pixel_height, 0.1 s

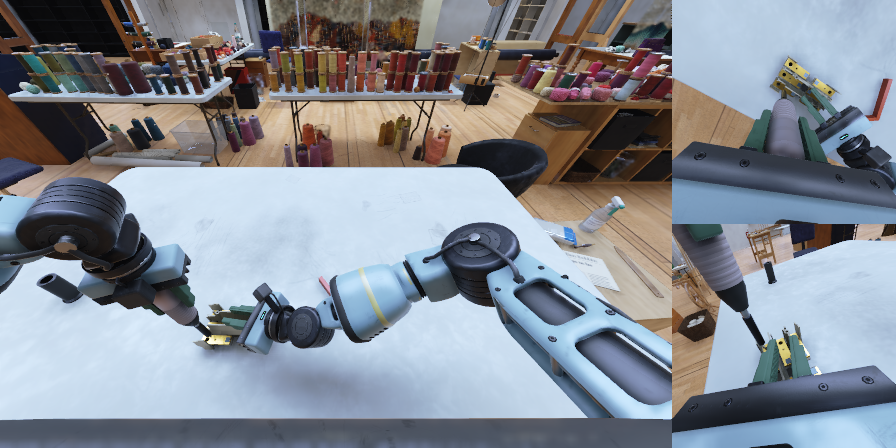R -234 505 210, -91 34 24, 26 0 97, 17. L -286 380 181, -1 100 0, 95 1 32, 36. Base. Head 0 45. Camera 600, 0 71 71, 100 0 0

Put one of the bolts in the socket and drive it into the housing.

R232316092500500500500 L178305205500500500464 B500500500 E500500
